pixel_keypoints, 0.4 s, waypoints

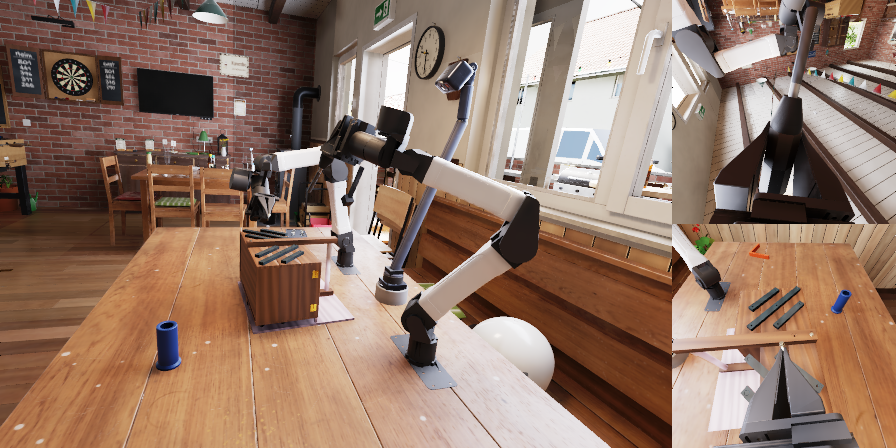R -197 -25 1016, 20 75 -63, -89 -13 -44, 1. L -18 -182 882, -57 -40 71, -72 -16 -67, 34. Camera 483, 7 -97 -24

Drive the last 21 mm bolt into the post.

R438438447452478441449476443 L521411500486387504498395496
